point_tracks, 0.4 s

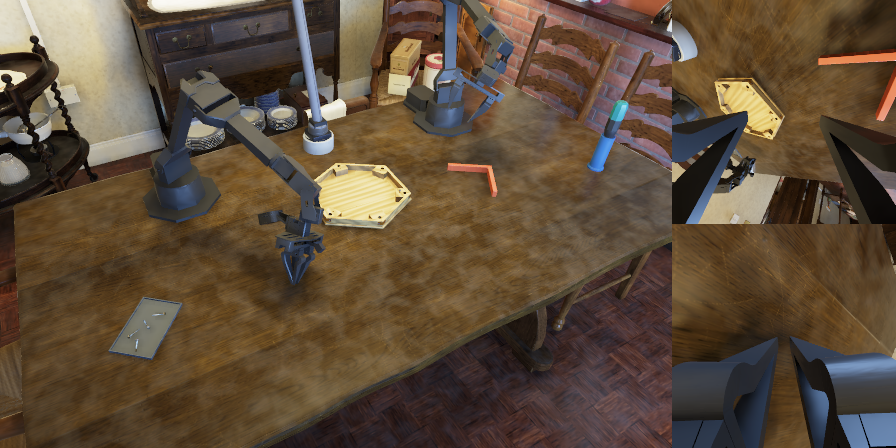R -95 123 1087, -20 96 18, -44 8 -89, 11. L 354 -317 1373, -48 79 39, 86 52 0, 66. Camera 1619, 0 -75 -66
0: (302.7, 226.3, 1.065)
1: (296.3, 276.3, 1.100)
2: (289.3, 278.7, 1.073)
10: (484.0, 73.6, 1.327)
11: (471.8, 119.6, 1.373)
12: (446.1, 104.1, 1.373)

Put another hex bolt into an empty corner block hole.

0: (285.5, 235.6, 1.043)
1: (275.7, 285.8, 1.077)
2: (264.2, 285.7, 1.056)
10: (484.0, 73.7, 1.327)
11: (471.8, 119.7, 1.373)
12: (446.1, 104.2, 1.373)
